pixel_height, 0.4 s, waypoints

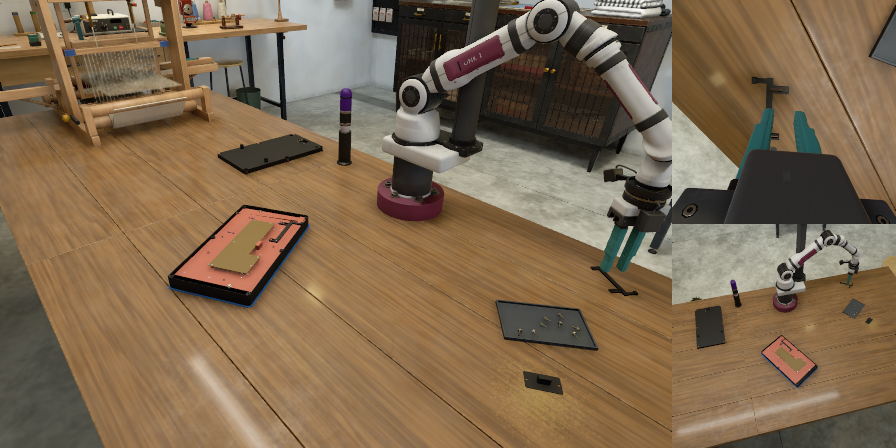R 541 487 666, -1 100 0, -100 -1 -7, 22. Camera 538, 1 52 86, 100 -1 0

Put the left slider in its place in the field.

R617267031500499499500
